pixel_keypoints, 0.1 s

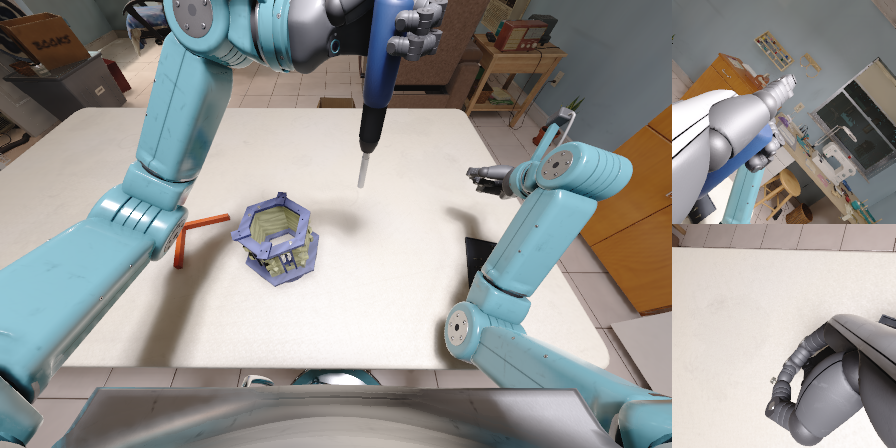R 305 -109 520, -55 -30 78, 71 32 63, 0, tips 18 41 106, 20 53 107, 7 45 63. L 80 -144 179, 63 64 -44, -78 49 -40, 0, tips 67 -94 80, 22 -47 81, 5 -45 80. Base. Head 0 55. Camera 526, 0 -57 -82

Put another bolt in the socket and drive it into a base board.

R670450540609427492611430498t500502498i500497498m500500501 L503180498591233500606227500t497498500i500500494m500500495
